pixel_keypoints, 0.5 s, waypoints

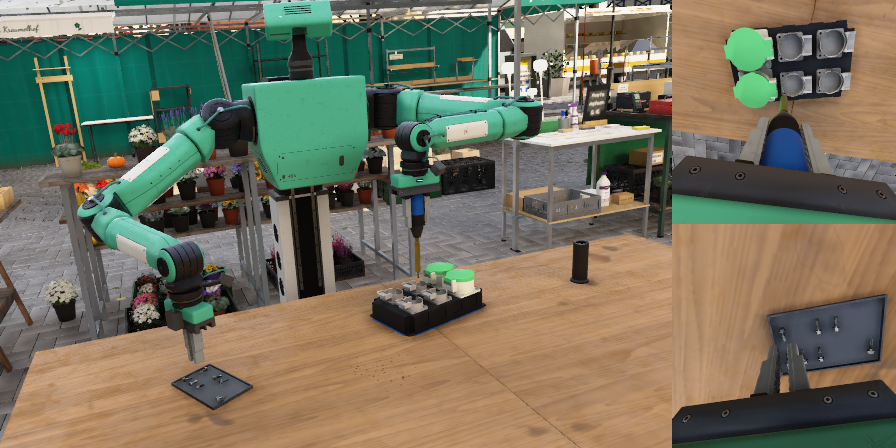R -291 273 1171, 8 96 27, 73 13 -67, 10. L 200 -7 1397, 7 96 26, -94 15 -29, 36. Base. Camera 600, -7 -96 -27

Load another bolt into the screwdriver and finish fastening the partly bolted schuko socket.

R352616500355691502365698498 L577428502576501505583499498 B500500500
